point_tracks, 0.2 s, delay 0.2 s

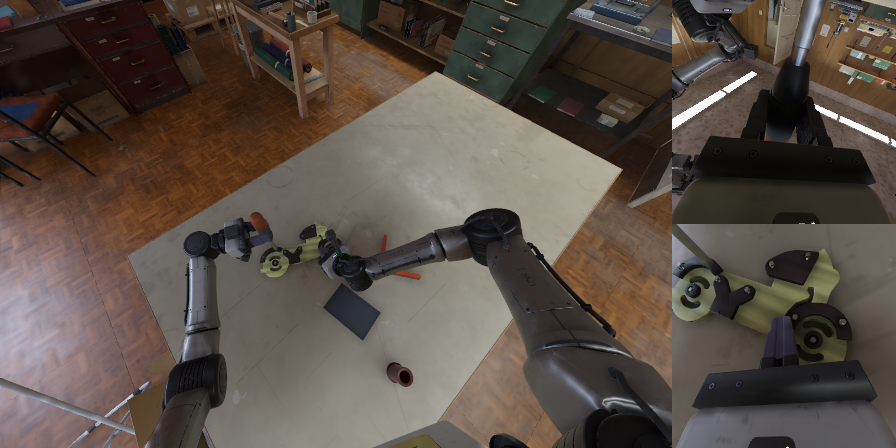R -41 95 751, -56 -22 79, 71 -62 33, 0. L -206 20 652, 96 -26 10, -27 -85 46, 35. Base. Head -16 62. Camera 738, 0 -47 -88
0: (344.3, 265.1, 0.655)
1: (320.5, 253.7, 0.747)
2: (324.9, 249.7, 0.754)
10: (221.4, 240.9, 0.641)
11: (262.3, 221.8, 0.665)
12: (264.7, 238.2, 0.640)
base: (0.000, 0.000, 0.000)
head: (-0.275, 1.082)

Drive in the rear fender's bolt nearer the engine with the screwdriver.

0: (344.7, 266.8, 0.662)
1: (321.4, 255.7, 0.755)
2: (325.8, 251.7, 0.762)
10: (221.8, 241.9, 0.642)
11: (263.4, 228.0, 0.659)
12: (264.3, 234.0, 0.650)
